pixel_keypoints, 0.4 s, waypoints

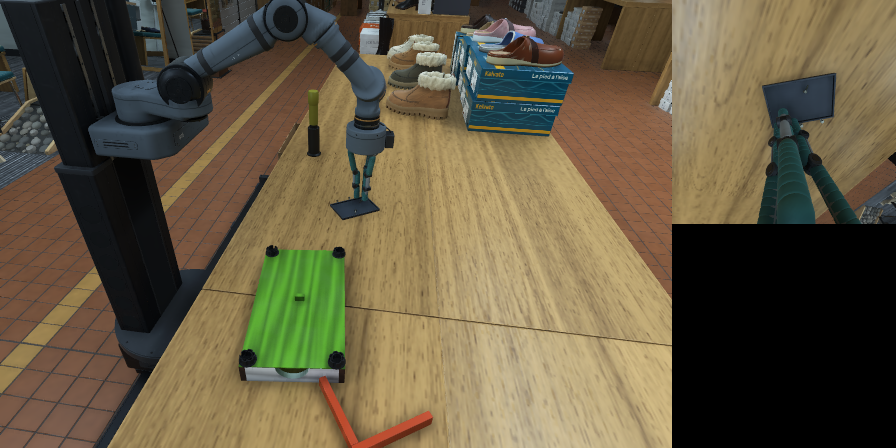R 72 -84 1147, -2 82 57, -51 48 -71, 13. Base. Camera 610, 2 -82 -57

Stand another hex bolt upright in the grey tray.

R527402507
